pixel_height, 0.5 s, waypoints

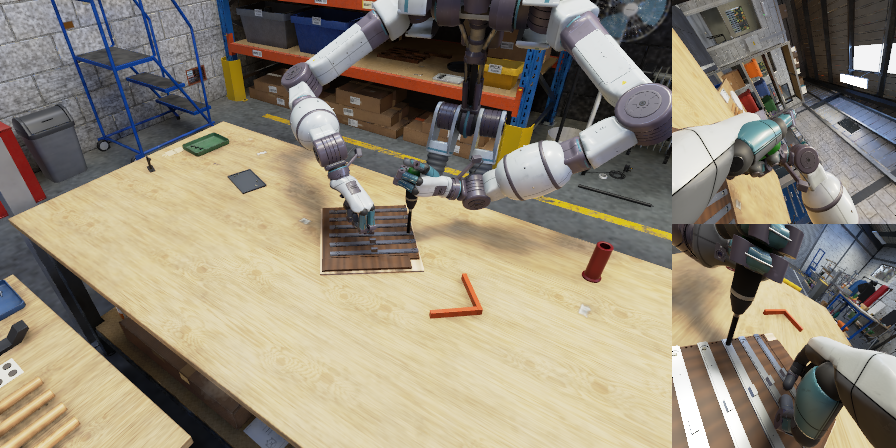R 48 785 1013, 0 100 -1, 54 -1 -84, 1, tips 24 43 133, 27 73 135, 9 54 93. L 156 620 1098, -80 -22 56, 56 7 83, 0, tips 86 -116 98, 31 -58 102, 7 -52 93. Base. Camera 844, -2 60 80, 100 3 0

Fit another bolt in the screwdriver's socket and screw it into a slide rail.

R358229060t500500500i500500501m500499500 L395165226502500501500t497499500i500501496m500499496 B500500500
